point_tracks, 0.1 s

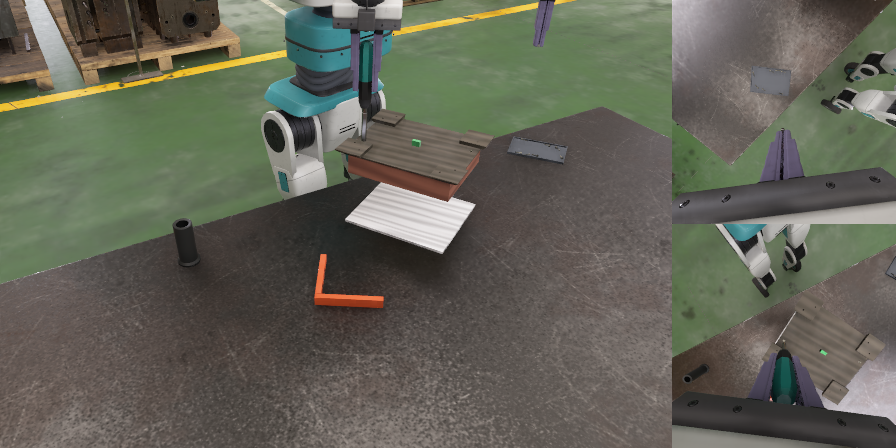R 60 -285 1204, 0 80 59, 99 6 -8, 27. L 540 -488 1572, 1 80 60, -99 -9 13, 2. Base. Camera 802, 0 -81 -59
0: (366.2, 24.0, 1.132)
1: (353.0, 82.6, 1.206)
2: (375.9, 83.6, 1.202)
10: (547.2, -6.6, 1.500)
11: (533.5, 39.7, 1.574)
12: (541.9, 40.1, 1.571)
base: (0.000, 0.000, 0.000)

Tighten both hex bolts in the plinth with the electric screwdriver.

0: (365.7, 24.5, 1.133)
1: (354.8, 83.2, 1.206)
2: (373.0, 83.9, 1.203)
10: (547.3, -6.6, 1.500)
11: (533.9, 39.7, 1.574)
12: (541.7, 40.1, 1.571)
